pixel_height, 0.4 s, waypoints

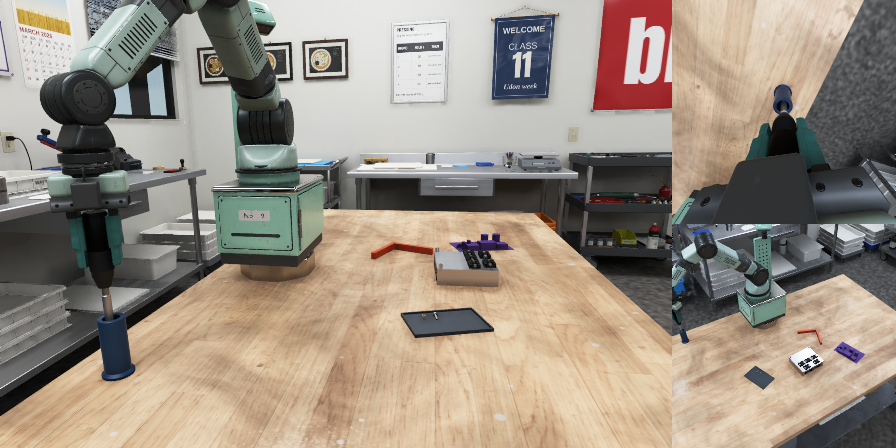R -350 181 625, 0 100 0, -95 0 -32, 33. Camera 372, 0 22 98, 100 2 0

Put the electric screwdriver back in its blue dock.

R103282149500501500467
